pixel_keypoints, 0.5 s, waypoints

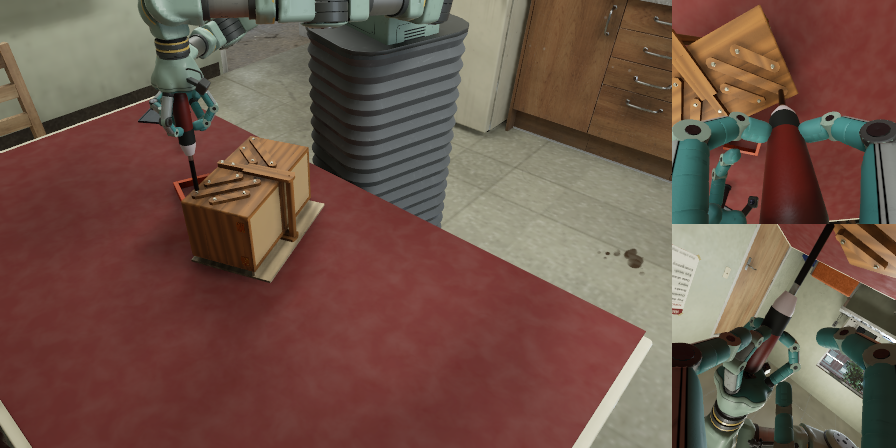R -307 -233 1133, 32 66 -68, 95 -20 26, 69, tips 0 -43 147, 37 21 146, -37 21 146. L -296 -184 1076, -1 82 57, -28 54 -79, 26, tips 0 23 132, 18 -10 132, -18 -9 132. Base. Camera 835, -1 -79 -61

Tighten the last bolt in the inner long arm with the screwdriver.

R345289500329336499376325501t500499500i500500500m500500500 L344275501344366513358360493t501484489i480516481m514508491 B500500500
